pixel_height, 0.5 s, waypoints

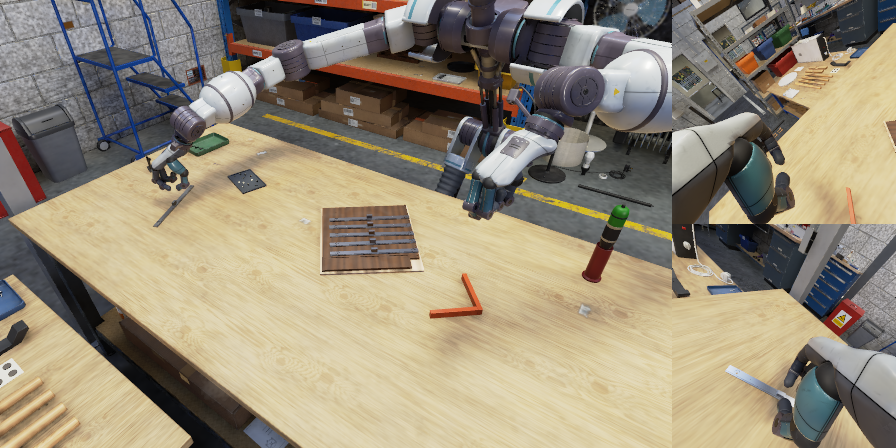R -570 773 1241, 10 99 -11, -96 13 23, 10, tips 24 37 134, 26 79 135, 9 54 92. L 281 490 672, 0 100 0, 82 0 58, 5, tips 24 -40 133, 27 -76 135, 9 -55 93. Base. Camera 844, -2 60 80, 100 3 0

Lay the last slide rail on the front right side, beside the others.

R170193047501507502501t500500500i500501501m500500500 L488214354500500500501t500500500i500500500m500500500 B500500500
